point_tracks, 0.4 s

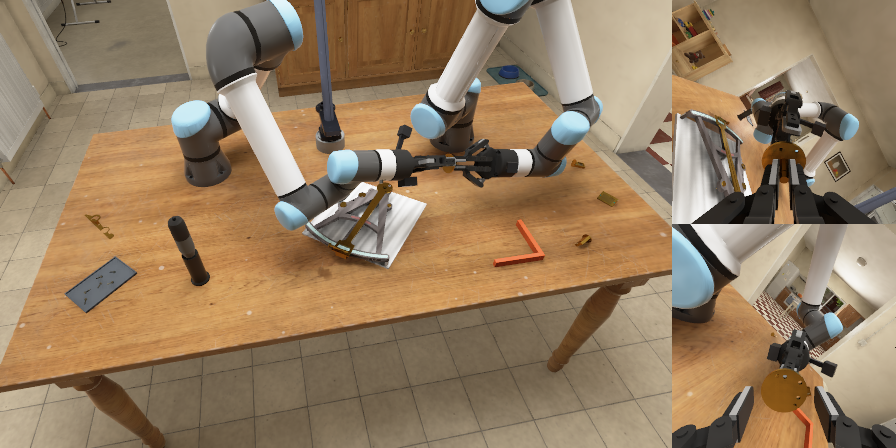R 265 -154 1063, 92 -8 38, 38 0 -93, 62. L 320 -157 1082, -97 3 -22, 3 -97 -26, 9. Camera 1625, -3 -69 -72
0: (398.4, 164.1, 1.018)
1: (429.6, 164.8, 1.101)
2: (449.2, 160.4, 1.025)
10: (499.5, 162.3, 1.108)
11: (459.0, 156.7, 1.078)
12: (457.8, 168.0, 1.086)

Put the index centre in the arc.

0: (401.1, 164.3, 1.020)
1: (432.0, 165.0, 1.103)
2: (451.8, 160.7, 1.027)
10: (499.5, 162.3, 1.108)
11: (458.9, 158.5, 1.079)
12: (458.1, 166.2, 1.084)
